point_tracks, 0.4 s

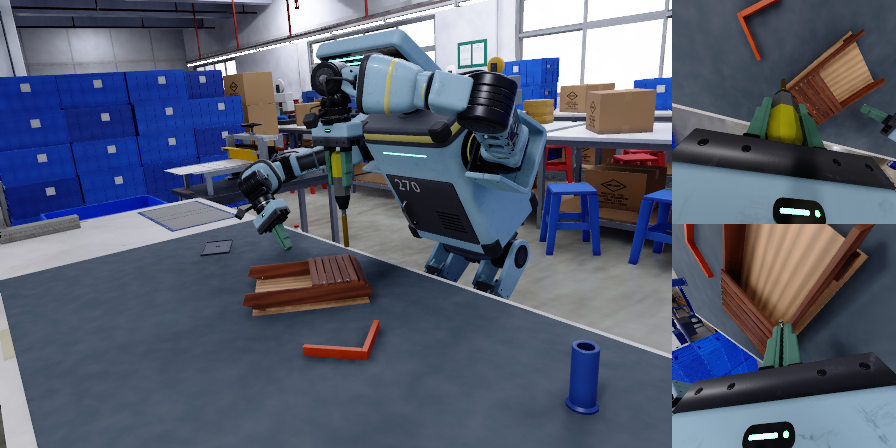R -137 60 1386, 49 83 -26, -57 53 63, 2. L 9 -96 1064, 8 96 26, -66 -15 73, 33. Base. Camera 513, -8 -96 -27
0: (266.7, 209.1, 1.417)
1: (287.9, 242.5, 1.379)
2: (283.9, 246.5, 1.393)
10: (334.9, 121.9, 1.032)
11: (331.0, 177.5, 1.083)
12: (347.6, 179.6, 1.044)
base: (0.000, 0.000, 0.000)

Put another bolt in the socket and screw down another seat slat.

0: (277.0, 222.4, 1.355)
1: (305.2, 248.1, 1.296)
2: (298.7, 254.7, 1.297)
10: (334.9, 121.7, 1.032)
11: (335.9, 178.0, 1.071)
12: (342.6, 178.8, 1.056)
